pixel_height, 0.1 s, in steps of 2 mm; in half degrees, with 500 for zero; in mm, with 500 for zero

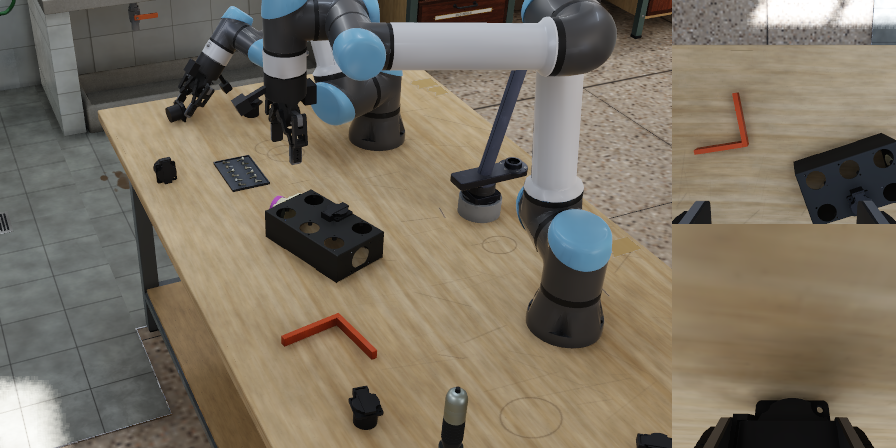R -391 1150 2306, -53 79 -32, 52 0 -85, 62. L -76 821 1490, 0 100 0, -41 0 91, 85. Camera 1946, 1 55 83, 100 -2 0

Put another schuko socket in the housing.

R184103399500500500486 L285145562
